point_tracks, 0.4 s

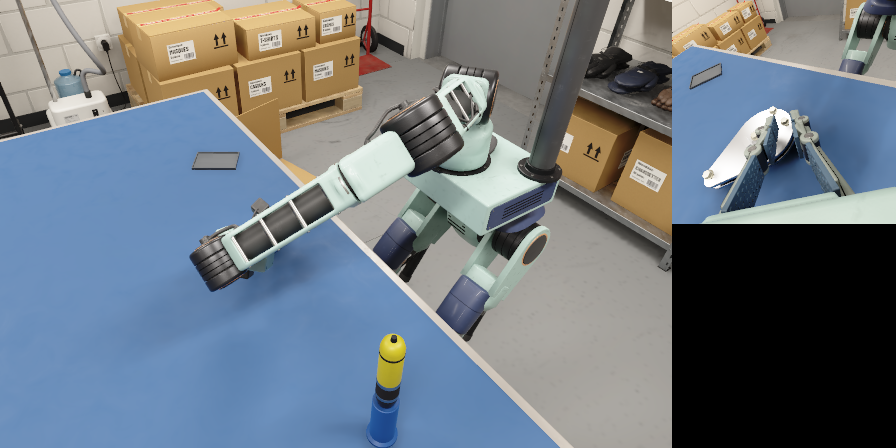R -138 24 1050, 14 -12 98, 98 17 -11, 21. Camera 752, 1 -77 -64
0: (249.6, 244.6, 0.932)
1: (257.6, 233.2, 1.053)
2: (276.8, 236.7, 1.048)

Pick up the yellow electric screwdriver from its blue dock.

0: (261.6, 226.0, 0.884)
1: (249.3, 221.7, 1.003)
2: (290.2, 223.9, 1.004)
